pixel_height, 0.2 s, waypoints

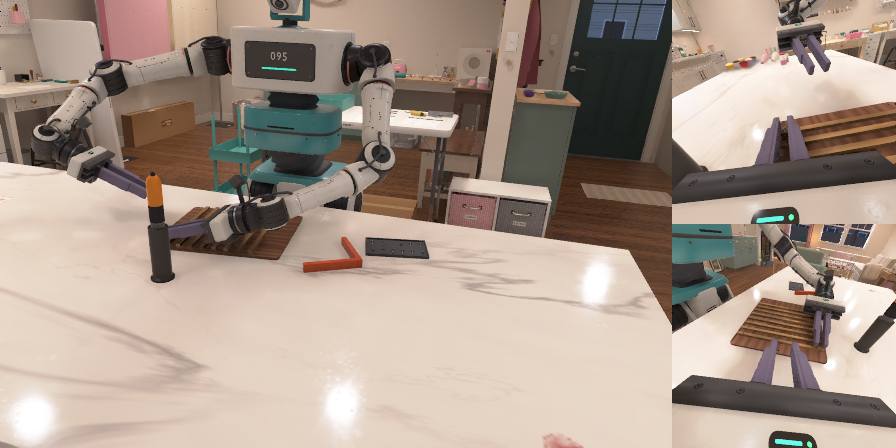R -459 398 1193, 90 44 -5, -6 0 -100, 25. L -367 461 1081, -94 29 19, 20 1 98, 13. Base. Camera 495, 1 37 93, 100 -4 0

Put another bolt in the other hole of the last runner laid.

R144189097 L171224052499501499500
